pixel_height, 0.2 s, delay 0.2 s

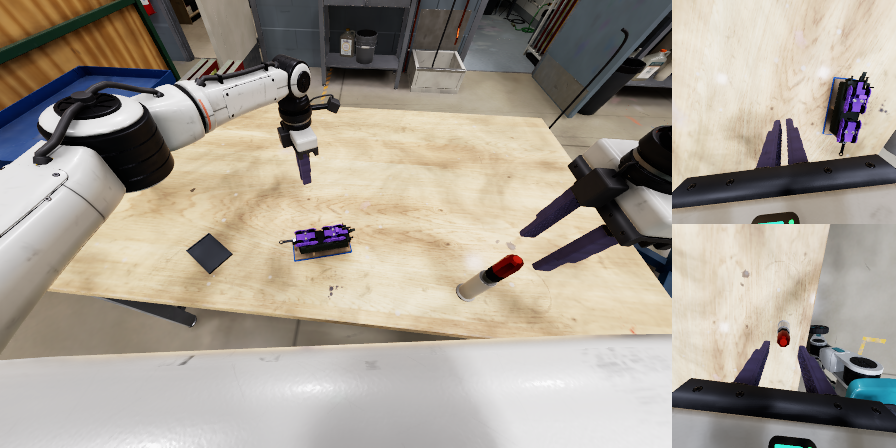R 340 335 178, 0 100 0, -12 0 -99, 52. L -86 454 465, 0 100 0, 41 0 -91, 10. Base. Head -2 56. Camera 591, 0 83 56, 100 0 0

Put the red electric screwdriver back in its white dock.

done
